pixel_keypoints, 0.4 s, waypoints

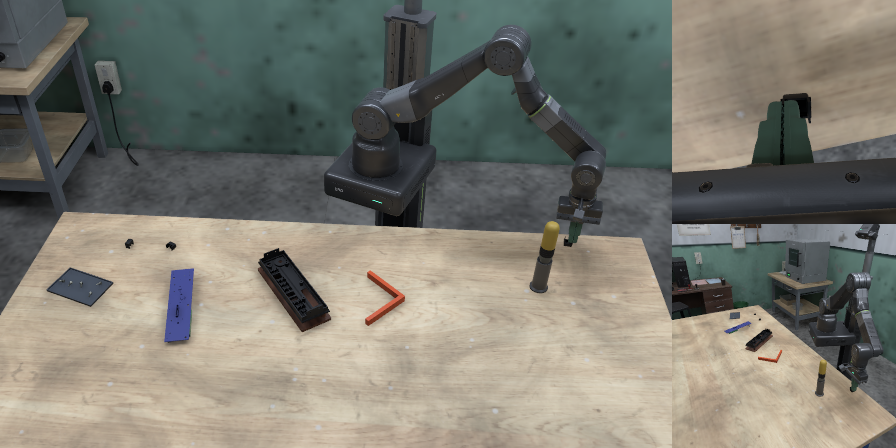R 652 37 1954, 4 77 63, -96 -15 24, 1. Base. Camera 1344, -2 -77 -64

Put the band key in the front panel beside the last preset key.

R698453473690505478686505475
